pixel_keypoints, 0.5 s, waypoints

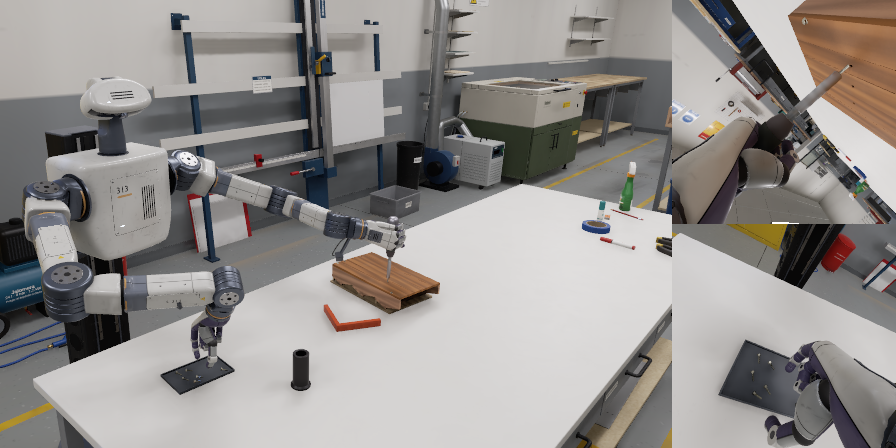R -316 325 1379, -3 100 8, -54 -8 84, 42, tips 15 7 118, 15 86 119, 6 44 74, -10 40 66, -22 39 59. L 205 38 1779, 70 -13 70, -67 -44 59, 0, tips 35 -64 103, 20 -39 66, 6 -37 67, -9 -31 65, -21 -29 63. Base. Camera 815, 3 -94 -33

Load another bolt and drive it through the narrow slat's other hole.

R368628500372707498362695502t500500500i500500500m500500500r500500500l500500500 L540526503564516502569520502t500498499i501494491m500492494r498489491l499488484 B500501500
